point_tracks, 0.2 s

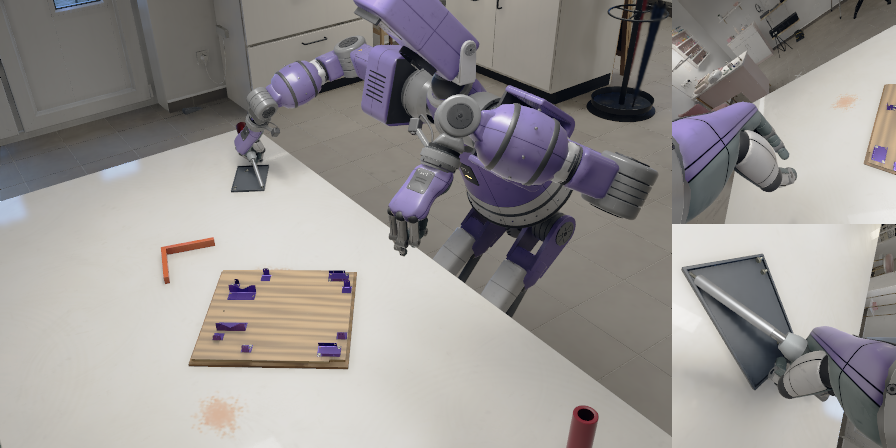R -231 -200 2088, 31 38 87, -89 45 12, 0, tips 35 64 102, 20 40 64, 6 40 64, -10 37 58. L 121 34 1153, 6 84 55, 68 -43 59, 5, tips 15 -32 124, 15 -62 125, 7 -44 74, -10 -41 66. Base. Camera 983, -6 -84 -55
0: (241.5, 137.4, 1.983)
1: (261.3, 155.2, 2.087)
2: (255.5, 158.2, 2.089)
3: (0.035, 0.064, 0.102)
4: (0.020, 0.040, 0.064)
5: (0.006, 0.040, 0.064)
6: (-0.010, 0.037, 0.058)
10: (408.0, 180.9, 1.087)
11: (412.5, 240.1, 1.160)
12: (403.1, 247.0, 1.145)
13: (0.015, -0.032, 0.124)
14: (0.015, -0.062, 0.125)
15: (0.007, -0.044, 0.074)
16: (-0.010, -0.041, 0.066)
base: (0.000, 0.000, 0.000)

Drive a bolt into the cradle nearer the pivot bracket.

0: (242.6, 137.2, 1.982)
1: (260.1, 156.1, 2.087)
2: (254.2, 159.0, 2.088)
3: (0.034, 0.064, 0.102)
4: (0.021, 0.047, 0.058)
5: (0.005, 0.048, 0.059)
6: (-0.011, 0.040, 0.055)
10: (408.0, 180.8, 1.087)
11: (412.5, 240.0, 1.160)
12: (403.2, 246.9, 1.145)
